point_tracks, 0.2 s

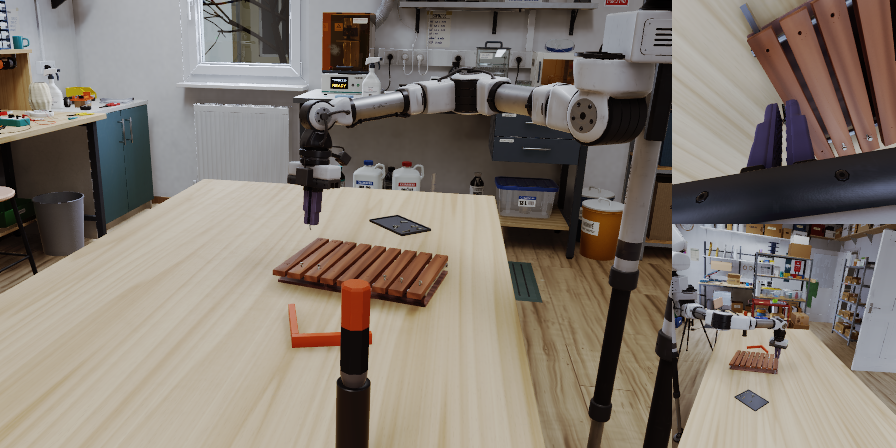R -54 -11 1385, -6 98 18, 82 15 -56, 6. Base. Camera 494, 1 -96 -29
0: (313.7, 163.3, 1.363)
1: (305.8, 217.1, 1.392)
2: (315.3, 218.9, 1.377)
base: (0.000, 0.000, 0.000)

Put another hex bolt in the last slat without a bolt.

0: (309.2, 171.4, 1.335)
1: (298.0, 227.0, 1.346)
2: (305.8, 228.3, 1.336)
